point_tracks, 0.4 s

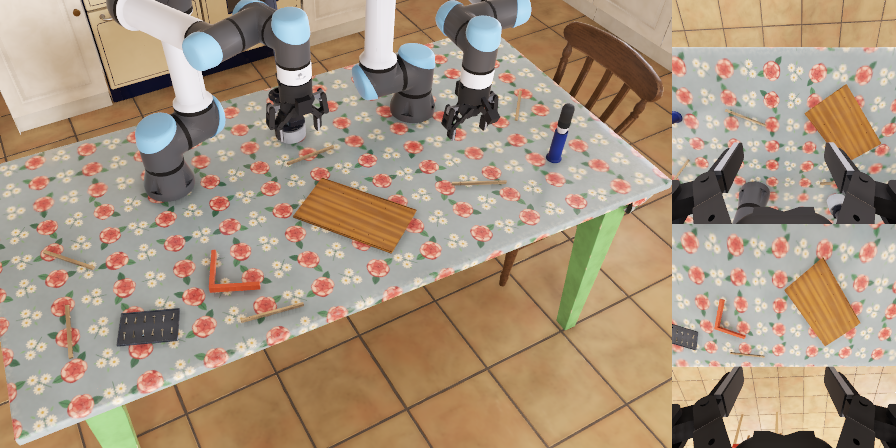R -87 -220 1561, 2 68 73, 91 -32 28, 85. L 330 -236 1670, 1 68 73, -91 32 -28, 85. Camera 2151, -1 -68 -73
0: (294.6, 86.7, 1.473)
1: (277.0, 135.6, 1.546)
2: (318.3, 123.0, 1.575)
10: (473.2, 89.5, 1.582)
11: (448.5, 135.0, 1.655)
12: (484.2, 123.3, 1.685)

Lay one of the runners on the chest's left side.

10: (468.6, 90.7, 1.586)
11: (444.5, 136.5, 1.658)
12: (479.4, 124.0, 1.689)
